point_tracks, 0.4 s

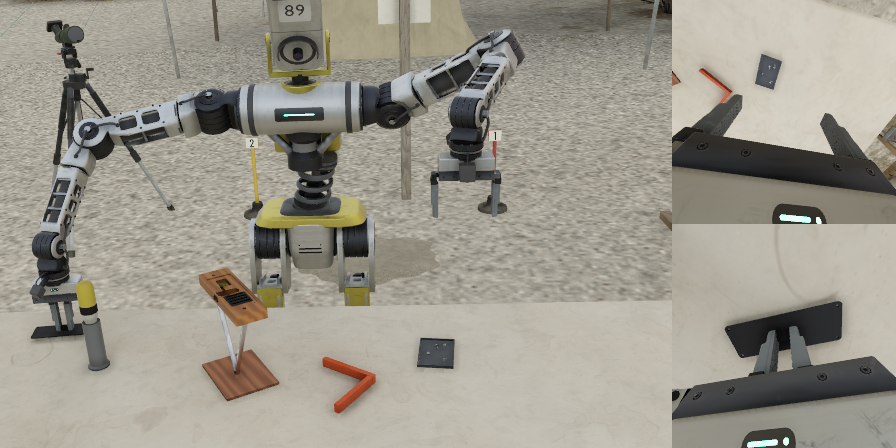R -659 245 1873, 4 93 37, -100 7 -6, 17. L 268 -28 1606, 4 92 38, 100 -2 -7, 110. Base. Camera 922, -4 -93 -38
0: (55.0, 279.2, 1.829)
1: (71.5, 323.1, 1.874)
2: (56.0, 324.4, 1.872)
10: (465.0, 154.2, 1.560)
11: (495.4, 208.9, 1.601)
12: (432.4, 210.0, 1.611)
base: (0.000, 0.000, 0.000)

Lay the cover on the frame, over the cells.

0: (55.3, 254.5, 1.796)
1: (71.1, 300.0, 1.840)
2: (57.6, 300.8, 1.840)
10: (465.0, 154.2, 1.561)
11: (495.4, 208.9, 1.601)
12: (432.4, 209.9, 1.611)
